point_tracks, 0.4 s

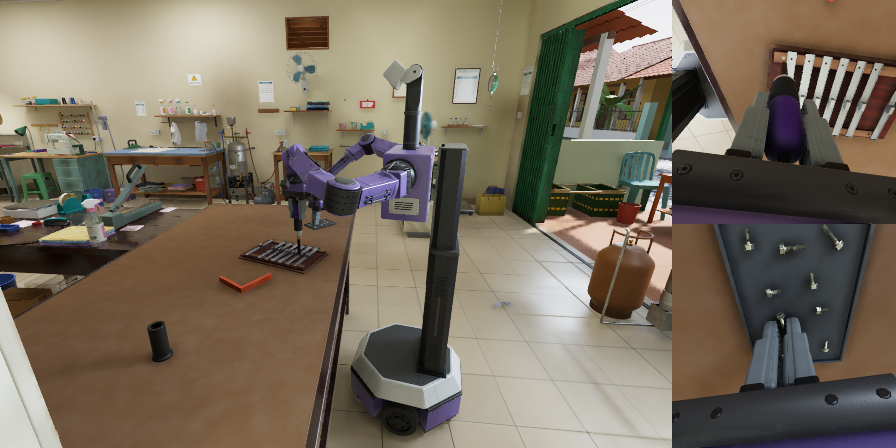R -112 -10 1761, -12 97 20, 71 22 -67, 8. L -140 -33 1188, 0 94 33, -87 -16 47, 30. Base. Camera 581, 0 -95 -33
0: (316.6, 199.2, 1.737)
1: (312.5, 220.5, 1.770)
2: (315.9, 221.7, 1.751)
10: (295.4, 181.6, 1.149)
11: (291.2, 213.0, 1.200)
12: (302.4, 215.1, 1.176)
base: (0.000, 0.000, 0.000)

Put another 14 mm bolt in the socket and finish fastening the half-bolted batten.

0: (316.9, 199.2, 1.738)
1: (312.8, 220.5, 1.771)
2: (316.2, 221.6, 1.753)
10: (295.4, 181.4, 1.148)
11: (294.5, 213.4, 1.192)
12: (299.0, 214.2, 1.183)
